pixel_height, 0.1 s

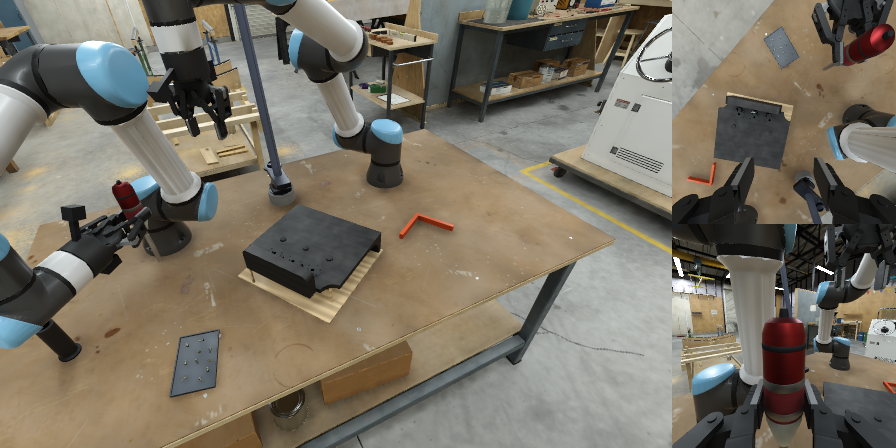R -451 407 562, 24 0 97, 97 0 -24, 37. L -280 263 660, 1 100 1, -94 0 35, 62. Camera 724, -3 63 78, 100 5 0

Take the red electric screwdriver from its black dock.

R157204323500504500490 L206127460
